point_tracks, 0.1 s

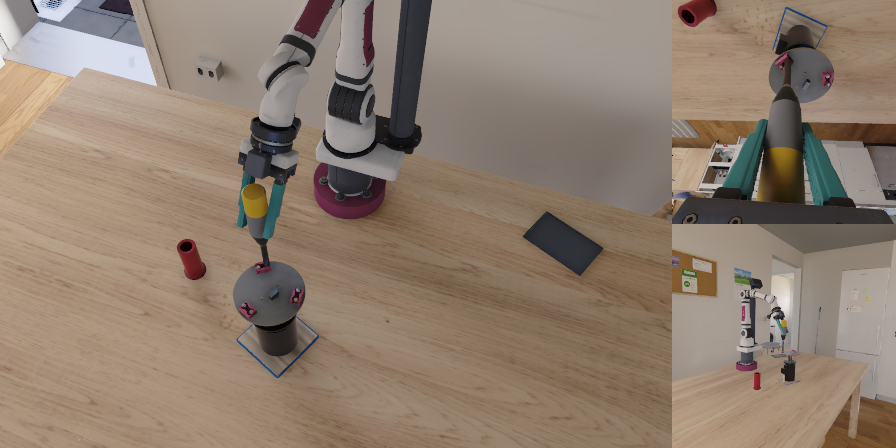R -128 1 954, -22 87 45, 89 37 -26, 37. Camera 1118, -1 -58 -82
0: (267.8, 155.3, 0.900)
1: (239.7, 217.4, 0.961)
2: (270.3, 230.5, 0.947)

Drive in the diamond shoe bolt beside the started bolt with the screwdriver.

0: (267.9, 156.7, 0.902)
1: (242.6, 219.6, 0.963)
2: (267.8, 230.4, 0.950)
